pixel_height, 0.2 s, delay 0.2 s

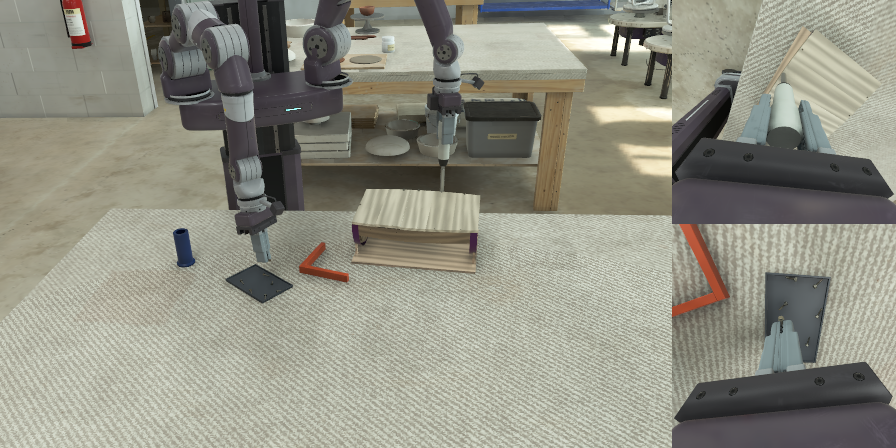R -211 770 1312, 11 98 -17, -52 -9 -85, 2. L 258 567 1547, -1 100 -1, 15 -1 -99, 34. Base. Camera 841, -2 46 89, 100 4 0

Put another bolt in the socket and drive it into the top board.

R274240093481478470501 L444138268501500500490 B500500500
